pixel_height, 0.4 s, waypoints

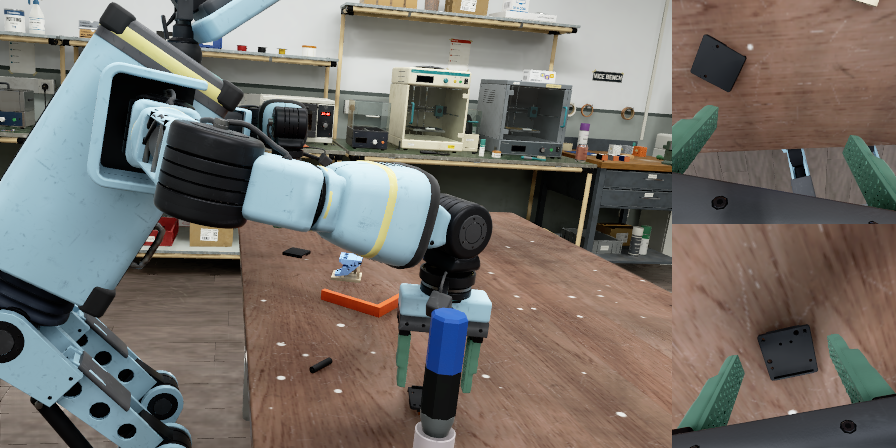R 157 373 727, 0 100 1, -100 0 5, 74. L -95 311 1331, -1 100 0, -11 0 -99, 110. Base. Camera 422, 2 23 97, 100 -7 0

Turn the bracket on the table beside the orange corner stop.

R433378049 L303220110500500500482
